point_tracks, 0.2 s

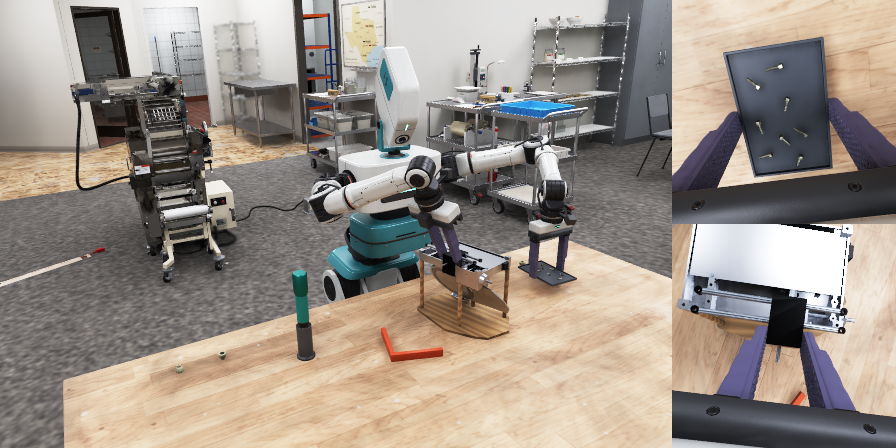R 290 76 1339, 37 76 54, 61 24 -76, 38. L 654 143 1620, 5 94 34, -92 18 -34, 96. Base. Camera 768, -5 -94 -34
0: (435.7, 217.0, 1.274)
1: (439.8, 249.5, 1.361)
2: (457.1, 255.9, 1.317)
10: (549.1, 233.2, 1.578)
11: (531.0, 273.1, 1.600)
12: (560.3, 265.3, 1.639)
base: (0.000, 0.000, 0.000)

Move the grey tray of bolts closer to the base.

0: (435.4, 216.5, 1.275)
1: (441.1, 249.6, 1.357)
2: (455.4, 254.8, 1.321)
10: (541.0, 235.7, 1.579)
11: (523.5, 274.9, 1.604)
12: (551.4, 268.4, 1.636)
base: (0.000, 0.000, 0.001)
